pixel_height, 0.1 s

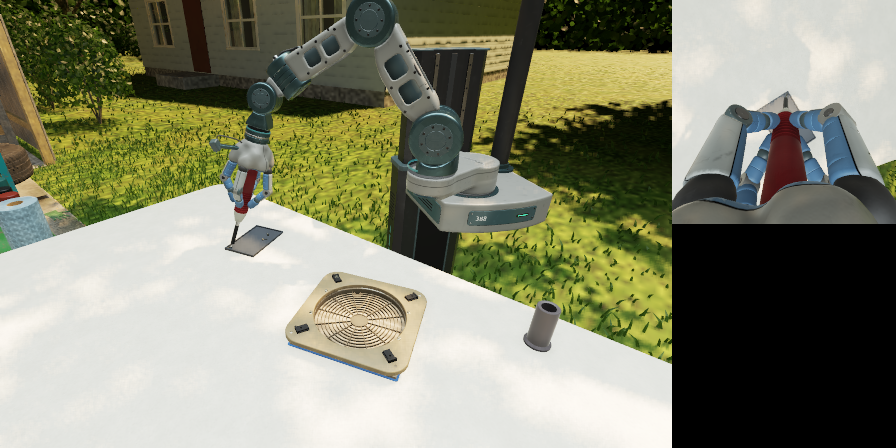R -243 377 855, -30 95 -7, 17 13 98, 27, tips 0 -21 156, 24 0 156, 0 25 156, -23 0 157. Base. Camera 523, 0 47 88, 100 0 0

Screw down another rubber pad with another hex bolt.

R257201132487507524485t501521489i462501475m503462475r539500472 B500500500
